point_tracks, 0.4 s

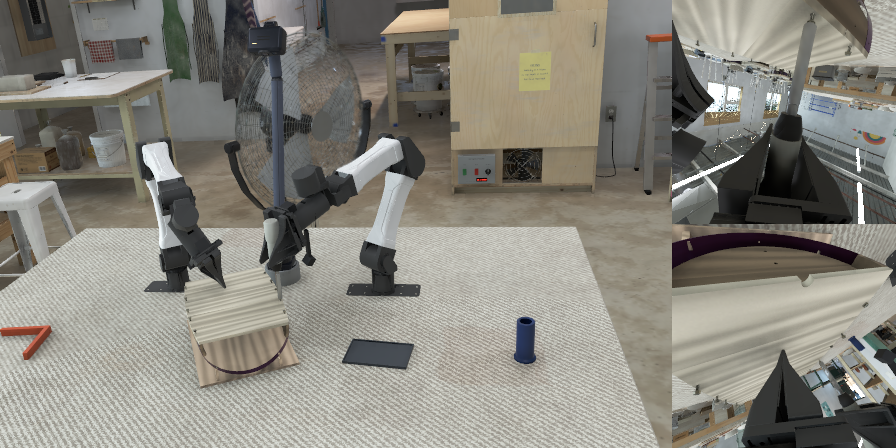R -280 149 1634, 60 80 -2, 75 -55 37, 0. L -155 85 1503, -68 55 -49, 68 22 -70, 29. Camera 852, -8 -92 -37
0: (192.7, 244.6, 1.637)
1: (218.4, 285.7, 1.631)
2: (225.0, 280.9, 1.638)
10: (304.2, 231.4, 1.562)
11: (273.8, 263.4, 1.486)
12: (260.5, 257.7, 1.520)

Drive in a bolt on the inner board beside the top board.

0: (192.6, 244.6, 1.637)
1: (218.4, 285.7, 1.631)
2: (224.9, 280.9, 1.638)
10: (304.9, 232.3, 1.564)
11: (273.0, 263.4, 1.491)
12: (262.5, 258.8, 1.519)
